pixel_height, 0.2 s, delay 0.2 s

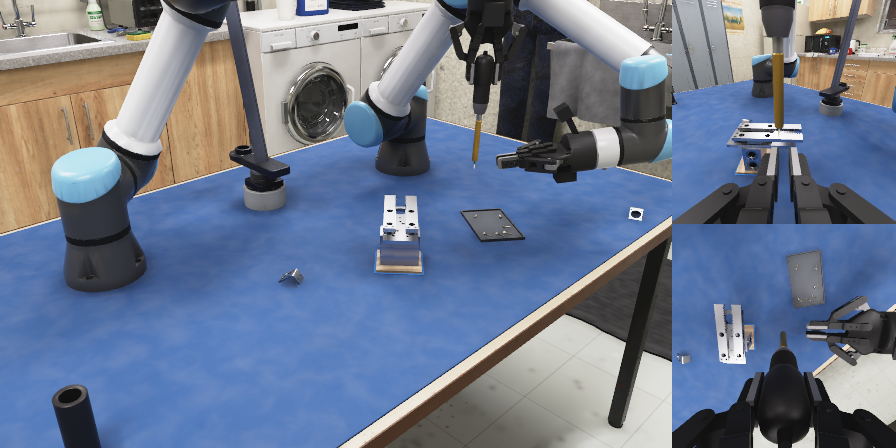R 262 230 1096, 0 100 -1, 100 0 -6, 35. L 330 402 1100, -99 15 5, 6 0 100, 9. Camera 592, -1 44 90, 100 1 0

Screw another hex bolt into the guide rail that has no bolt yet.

R443089330500500500490 L516161183508491488501
